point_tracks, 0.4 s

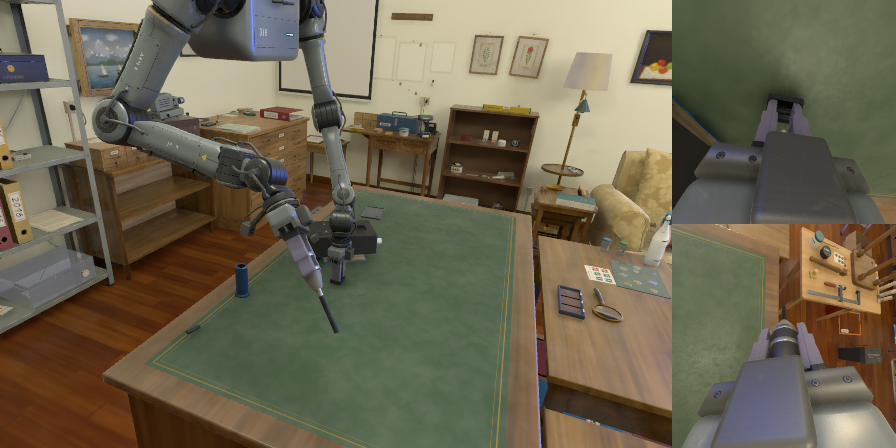R -50 84 793, 44 88 -19, -17 -13 -98, 37. L 7 180 1417, -5 92 39, -40 34 -85, 21. Base. Camera 750, 5 -92 -40
0: (283.0, 212.4, 0.816)
1: (312.1, 267.2, 0.821)
2: (305.3, 266.6, 0.765)
10: (339.0, 244.0, 1.369)
11: (334.8, 278.0, 1.399)
12: (339.5, 272.7, 1.434)
base: (0.000, 0.000, 0.000)

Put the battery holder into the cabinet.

0: (283.1, 212.0, 0.816)
1: (311.7, 266.7, 0.816)
2: (306.1, 266.2, 0.770)
10: (342.0, 227.0, 1.359)
11: (333.5, 261.7, 1.383)
12: (340.9, 257.4, 1.421)
